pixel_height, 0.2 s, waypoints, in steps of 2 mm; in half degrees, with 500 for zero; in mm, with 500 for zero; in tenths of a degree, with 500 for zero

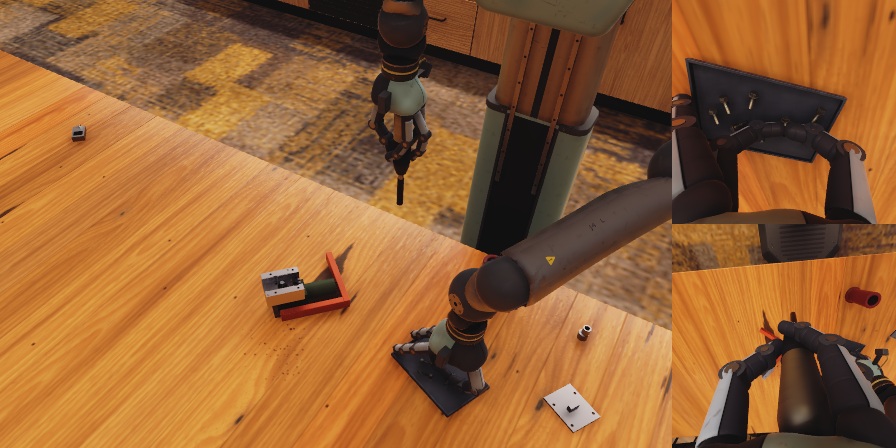R 107 654 895, 1 100 0, 84 -1 -54, 26, tips 0 -8 144, 23 3 146, 0 36 145, -23 2 145. L 195 914 583, -3 100 4, 69 5 -72, 0, tips 0 9 129, 23 -98 133, 0 -6 130, -23 -98 133. Base. Camera 1679, 0 69 73, 100 0 0

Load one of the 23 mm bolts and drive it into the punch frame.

R394145513500500500485t500520489i500498500m500478494r500500499 L448379382t500496497i500503502m500508495r500502501 B500500500
